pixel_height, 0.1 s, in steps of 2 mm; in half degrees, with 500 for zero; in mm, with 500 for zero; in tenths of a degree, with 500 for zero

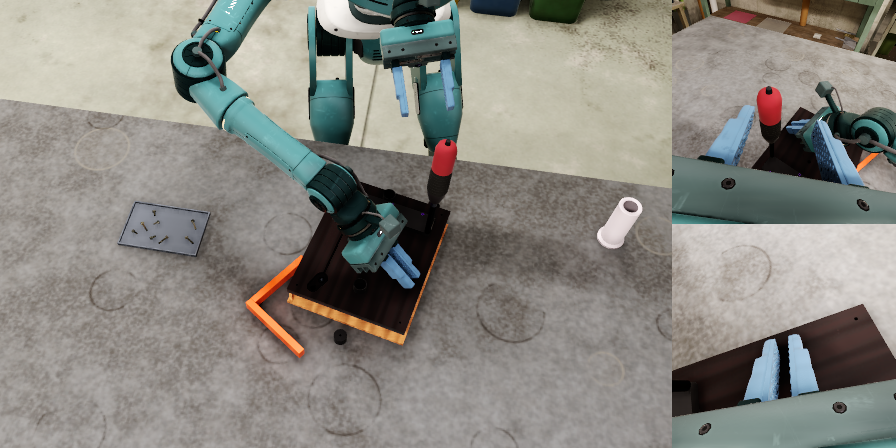R 126 1004 541, 62 70 -36, -50 -1 -86, 11. L 141 772 711, 13 41 -90, -99 12 -9, 58. Base. Camera 1830, 0 84 54, 100 0 0

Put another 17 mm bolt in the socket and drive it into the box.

R407275413501499502500 L429111523518507498476 B500500500
